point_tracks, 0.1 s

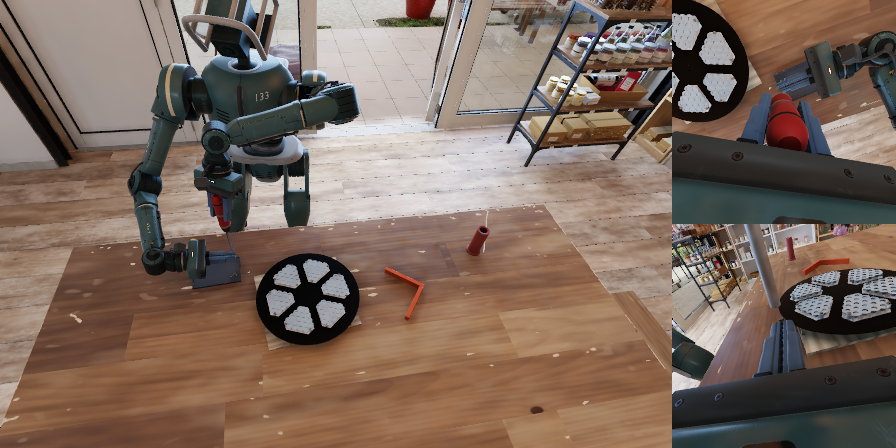R -313 98 1074, 96 -5 27, 21 74 -64, 2. L -299 -27 929, -13 81 57, -92 -31 23, 30. Base. Camera 983, 4 -66 -75
0: (187.6, 258.6, 1.042)
1: (230.4, 252.9, 1.081)
2: (230.6, 258.6, 1.067)
10: (217.2, 171.4, 0.861)
11: (211.6, 209.9, 0.934)
12: (227.9, 215.7, 0.923)
base: (0.000, 0.000, 0.000)

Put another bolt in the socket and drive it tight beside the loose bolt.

0: (187.6, 258.6, 1.042)
1: (230.4, 253.0, 1.081)
2: (230.6, 258.4, 1.068)
10: (217.1, 171.0, 0.860)
11: (216.4, 211.3, 0.931)
12: (223.0, 213.6, 0.926)
